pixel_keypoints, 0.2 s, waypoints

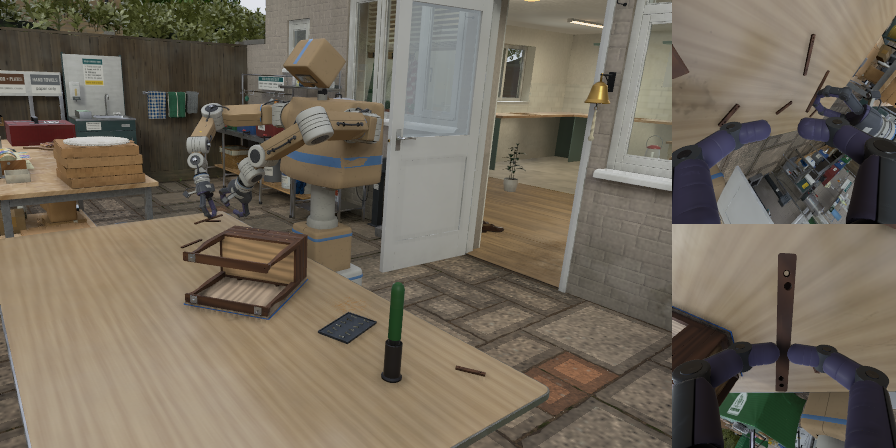R -481 -19 1963, 27 95 -17, 19 12 97, 6, tips 0 -12 130, 0 11 130. L -369 -51 1780, -44 51 74, -73 -68 3, 21, tips 0 19 130, 0 -18 130. Base. Camera 654, 4 -96 -28

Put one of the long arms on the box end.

R370448492378489492379491486t500504497i500493497 L403449504388469505398485502t500500500i500499500
